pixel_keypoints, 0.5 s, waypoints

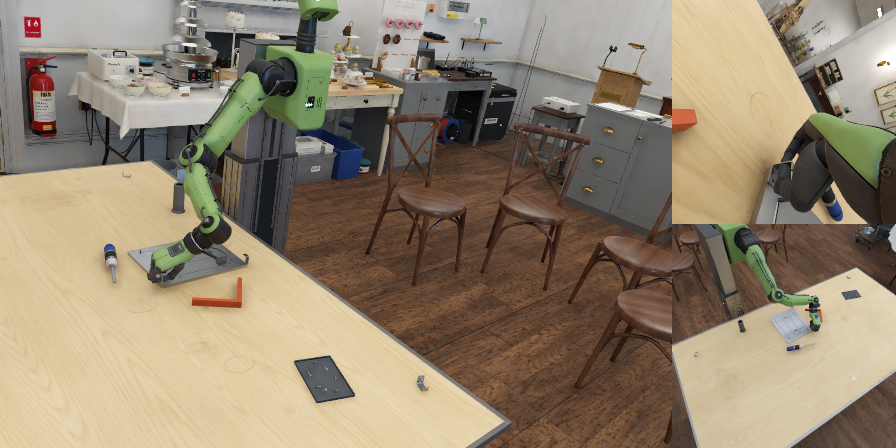R -489 158 1648, -48 65 58, -74 5 -67, 0, tips 18 39 106, 19 51 108, 6 45 62, -10 43 56. Base. Camera 1657, 15 -90 -40

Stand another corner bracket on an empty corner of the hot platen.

R337544500327584500320585500t502509495i502492495m500500500r500500500 B500500500
